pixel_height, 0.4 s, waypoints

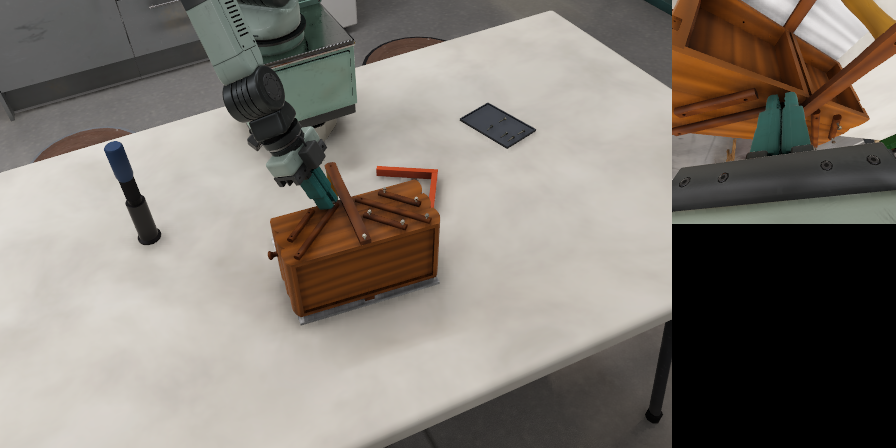R -76 748 813, 42 90 -14, 46 -8 88, 6. Camera 920, -5 70 71, 100 8 0

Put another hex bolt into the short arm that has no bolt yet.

R325196178500500500515
